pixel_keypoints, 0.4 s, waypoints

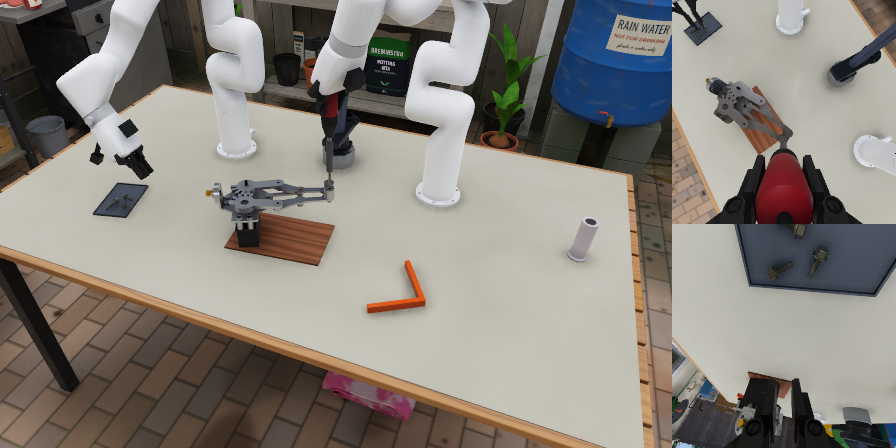R -515 -148 1367, 52 78 36, 14 -48 86, 15. L -13 -263 1110, -23 53 82, 78 -41 48, 37. Camera 881, 0 -77 -64

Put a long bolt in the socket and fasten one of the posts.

R271362496293427506302416500 L507249499501311497485320501
